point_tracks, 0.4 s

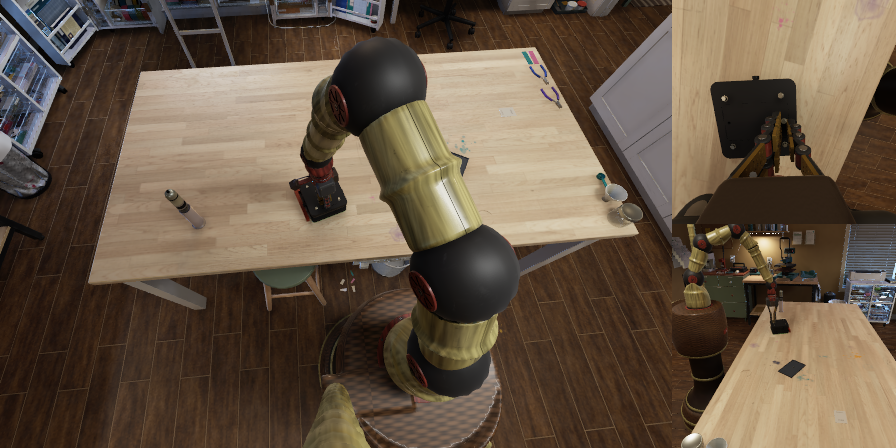R -33 -74 1009, 5 38 92, 38 85 -37, 8. Base. Camera 979, 0 -42 -91
0: (321.8, 182.8, 0.899)
1: (323.5, 197.5, 1.014)
2: (326.6, 204.4, 1.004)
base: (0.000, 0.000, 0.000)

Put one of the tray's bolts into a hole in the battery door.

0: (321.2, 183.7, 0.901)
1: (323.5, 198.3, 1.016)
2: (326.3, 204.6, 1.007)
